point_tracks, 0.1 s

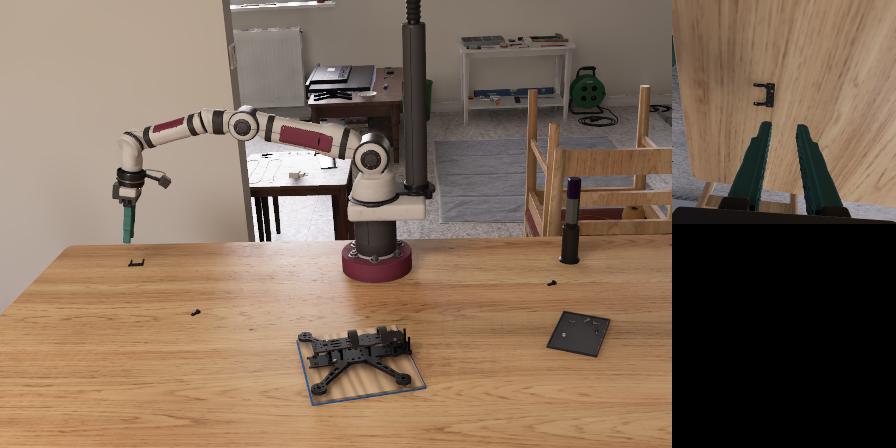R -518 29 1928, -14 92 36, 4 37 -93, 26. Camera 830, -6 -92 -38
0: (129.8, 189.5, 1.884)
1: (129.5, 231.0, 1.949)
2: (125.6, 238.1, 1.907)

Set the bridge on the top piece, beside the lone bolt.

0: (133.8, 195.9, 1.910)
1: (132.9, 236.8, 1.974)
2: (129.3, 243.4, 1.935)
